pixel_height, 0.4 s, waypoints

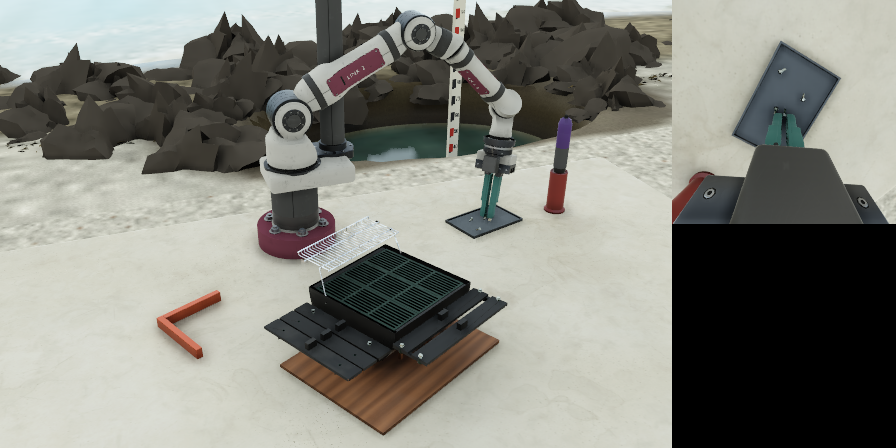R 326 756 1459, -12 97 -19, -84 0 55, 6. Camera 773, -1 47 88, 100 3 0

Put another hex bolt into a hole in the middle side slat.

R484203043498478508498
